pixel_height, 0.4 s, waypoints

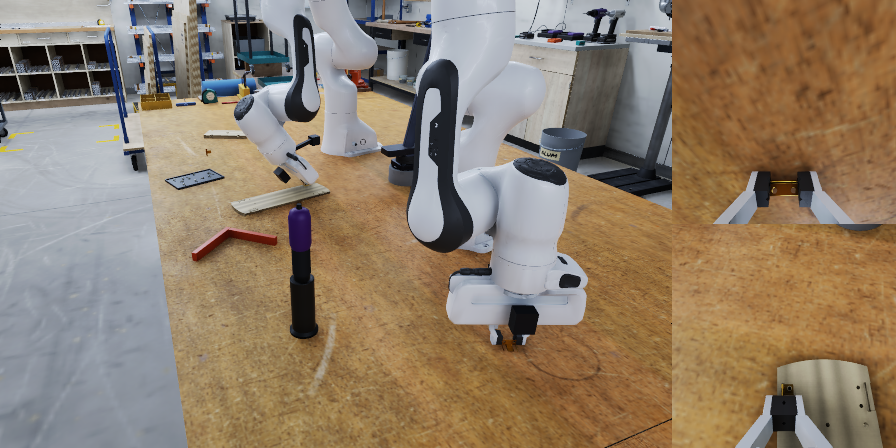R -92 480 1285, 49 80 34, 56 1 -83, 0. L 272 496 610, 0 100 0, 100 0 -2, 22. Camera 509, 0 44 90, 100 0 0

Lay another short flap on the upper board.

R304178028500500500501 L510321042500500500478
